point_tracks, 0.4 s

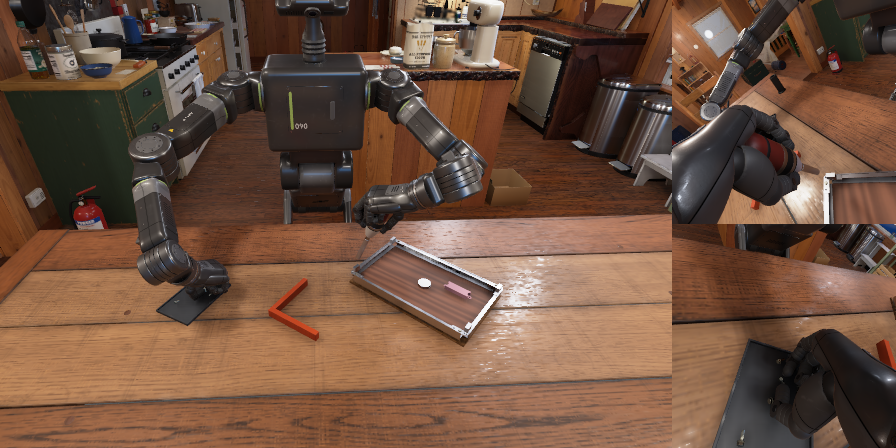R -315 168 956, -18 75 64, 62 -42 66, 3, tips 18 34 105, 19 60 107, 6 43 74, -10 41 66, -21 39 60. L 84 0 856, -22 67 71, 91 40 -9, 26, tips 14 -25 124, 24 -64 125, 7 -67 125, -11 -44 56, -22 -42 51. Base. Camera 658, 0 -84 -54
0: (204.3, 258.0, 0.879)
1: (202.0, 294.5, 0.948)
2: (209.8, 289.5, 0.963)
3: (0.018, 0.034, 0.105)
4: (0.019, 0.060, 0.107)
5: (0.006, 0.043, 0.074)
6: (-0.010, 0.041, 0.066)
7: (-0.021, 0.039, 0.060)
10: (390.9, 182.2, 0.771)
11: (382.9, 227.3, 0.854)
12: (363.6, 219.0, 0.858)
13: (0.014, -0.025, 0.124)
14: (0.024, -0.064, 0.125)
15: (0.007, -0.067, 0.125)
16: (-0.011, -0.044, 0.056)
17: (-0.022, -0.042, 0.051)
base: (0.000, 0.000, 0.000)

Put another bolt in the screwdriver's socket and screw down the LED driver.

0: (204.3, 259.0, 0.881)
1: (202.5, 294.9, 0.951)
2: (209.3, 290.5, 0.965)
3: (0.018, 0.038, 0.106)
4: (0.019, 0.057, 0.108)
5: (0.006, 0.043, 0.073)
6: (-0.010, 0.041, 0.065)
10: (390.8, 182.1, 0.770)
11: (379.6, 225.8, 0.854)
12: (366.8, 220.3, 0.857)
13: (0.015, -0.054, 0.113)
14: (0.022, -0.056, 0.123)
15: (0.006, -0.053, 0.119)
16: (-0.010, -0.044, 0.056)
17: (-0.021, -0.042, 0.051)
